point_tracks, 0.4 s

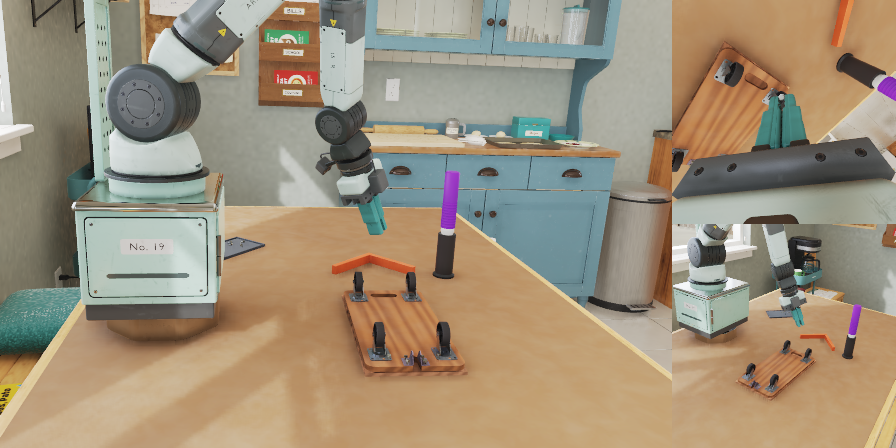R 79 5 1173, 31 86 40, 48 -51 71, 6. Camera 453, 4 -96 -26
0: (357.4, 169.8, 1.125)
1: (372.9, 228.8, 1.164)
2: (378.7, 222.0, 1.182)

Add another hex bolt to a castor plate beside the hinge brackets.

0: (376.4, 179.1, 1.042)
1: (385.7, 244.7, 1.076)
2: (394.4, 240.5, 1.086)
